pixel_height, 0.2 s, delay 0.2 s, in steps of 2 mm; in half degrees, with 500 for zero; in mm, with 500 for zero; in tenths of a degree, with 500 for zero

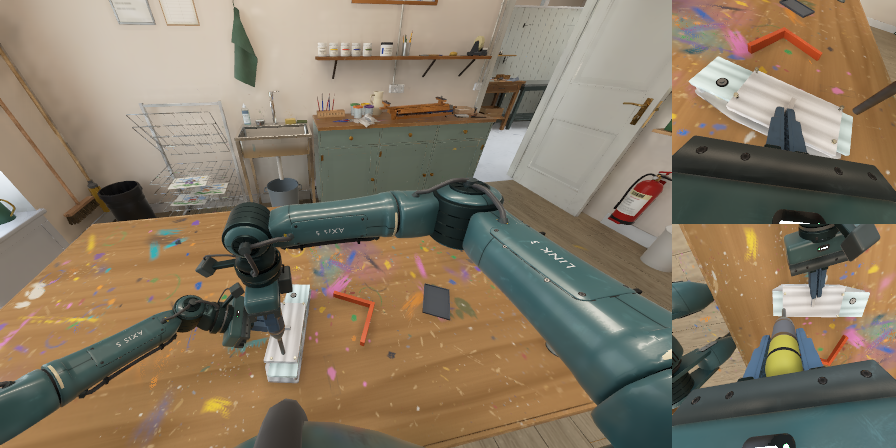R -121 410 259, -1 100 1, -21 -1 98, 34. L -160 584 340, 81 56 19, 23 1 -97, 3. Base. Camera 1402, 0 60 80, 100 0 0

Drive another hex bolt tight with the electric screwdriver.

R284317490500500500466 L274327404499500502504 B500500500
